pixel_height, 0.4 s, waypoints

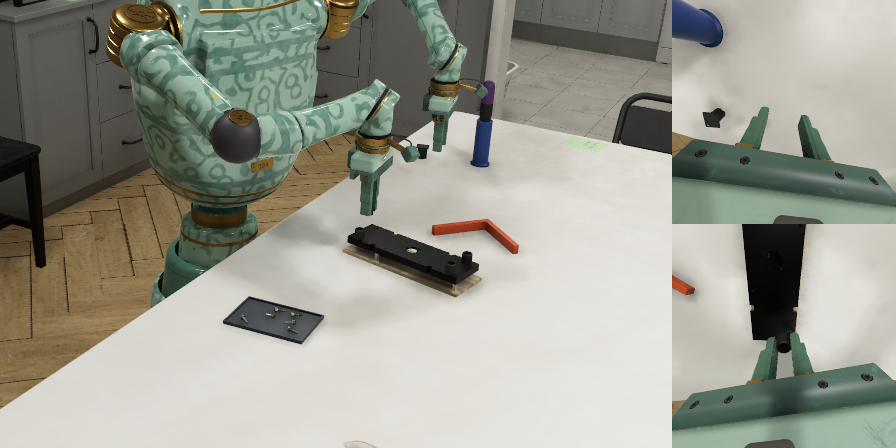R 98 748 1698, -1 100 0, -40 0 -92, 19. L 279 760 2113, 1 100 0, -30 0 -95, 42. Base. Camera 851, 2 42 91, 100 -5 0

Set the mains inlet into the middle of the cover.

R377206084500490499481 L429128092500489501500 B500500500
